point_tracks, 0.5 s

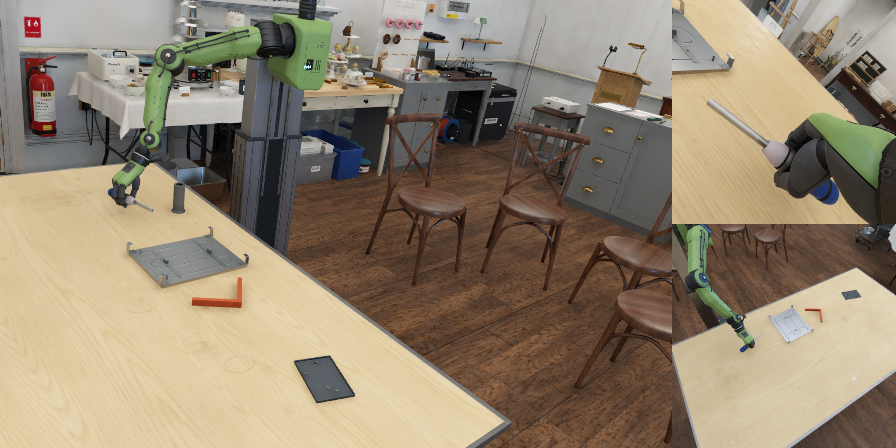R -701 -71 1997, -19 88 44, -52 28 -80, 6, tips 15 37 122, 22 58 124, 7 58 122, -10 43 56. Base. Camera 1657, 15 -90 -40
0: (127.2, 168.9, 1.945)
1: (128.7, 200.8, 2.008)
2: (122.6, 202.8, 1.987)
3: (0.015, 0.037, 0.122)
4: (0.022, 0.058, 0.124)
5: (0.007, 0.058, 0.122)
6: (-0.010, 0.043, 0.056)
base: (0.000, 0.000, 0.000)

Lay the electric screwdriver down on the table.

0: (128.8, 178.5, 1.958)
1: (128.9, 210.2, 2.017)
2: (124.2, 211.7, 2.001)
3: (0.016, 0.057, 0.114)
4: (0.021, 0.049, 0.121)
5: (0.006, 0.046, 0.115)
